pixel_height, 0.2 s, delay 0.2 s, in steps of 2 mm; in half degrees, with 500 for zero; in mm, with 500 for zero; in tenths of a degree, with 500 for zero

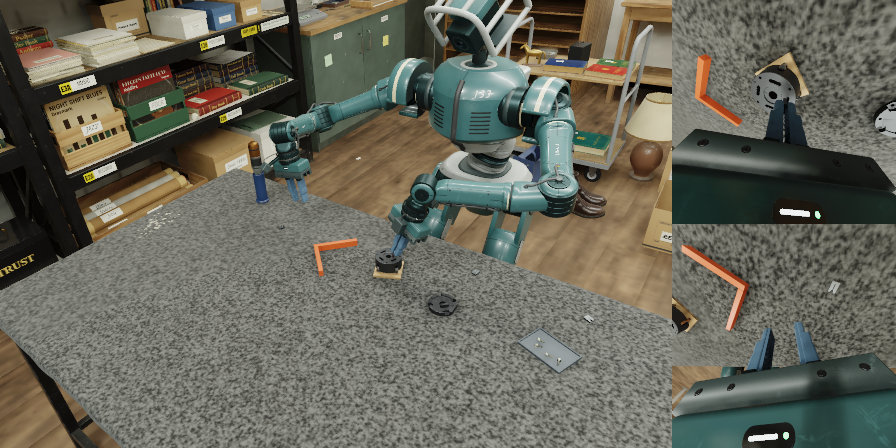R -167 783 1369, 15 98 -13, -78 19 59, 29. L 106 828 1129, -32 94 10, 51 26 -82, 4. Base. Camera 1671, -4 54 84, 100 7 0

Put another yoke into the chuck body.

R285208415517550511500 L396249422500500500496
